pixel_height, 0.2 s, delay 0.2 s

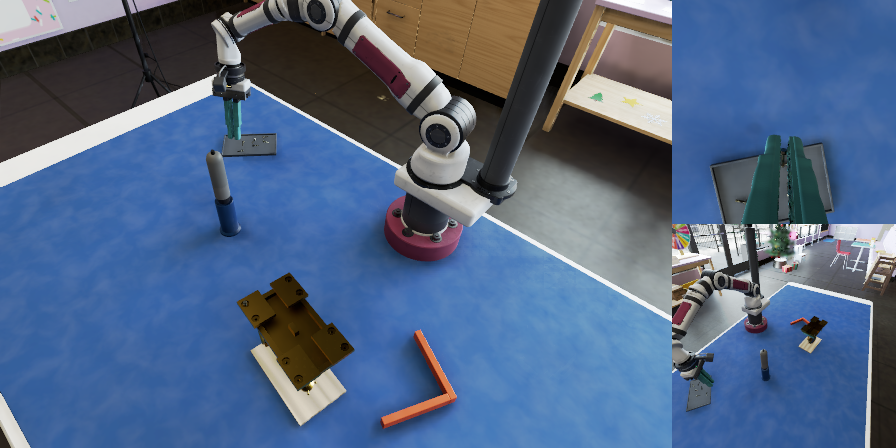R -242 631 905, -6 98 -18, -98 -3 19, 6. Camera 724, 2 73 69, 100 -2 0

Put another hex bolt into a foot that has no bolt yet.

R237137140475495499494
